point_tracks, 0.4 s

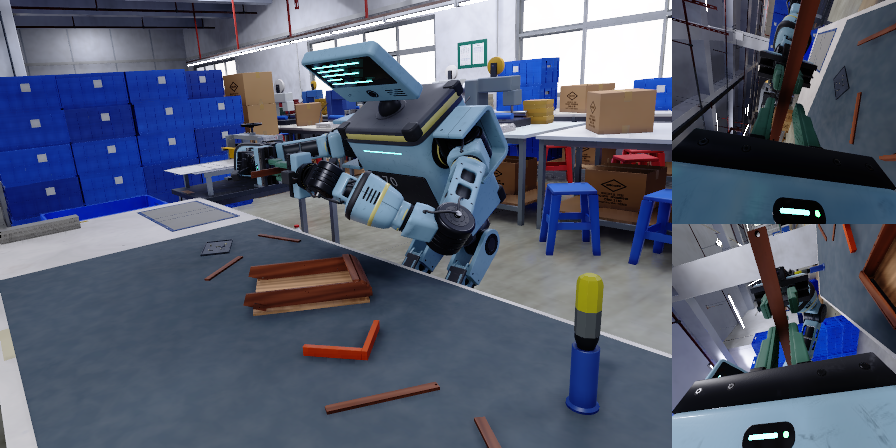R -145 -153 1366, 60 17 -78, 8 96 27, 15. L -148 -140 1325, -60 -17 78, 8 96 27, 26. Base. Camera 513, -8 -96 -27
0: (261.3, 164.2, 1.459)
1: (281.8, 161.3, 1.361)
2: (283.2, 174.0, 1.371)
10: (304.5, 175.1, 1.231)
11: (280.8, 179.1, 1.331)
12: (278.9, 162.1, 1.318)
base: (0.000, 0.000, 0.000)

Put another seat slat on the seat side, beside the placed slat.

0: (261.3, 164.2, 1.459)
1: (282.0, 162.6, 1.362)
2: (283.0, 172.8, 1.370)
10: (302.2, 174.4, 1.239)
11: (278.8, 178.5, 1.340)
12: (276.9, 161.6, 1.327)
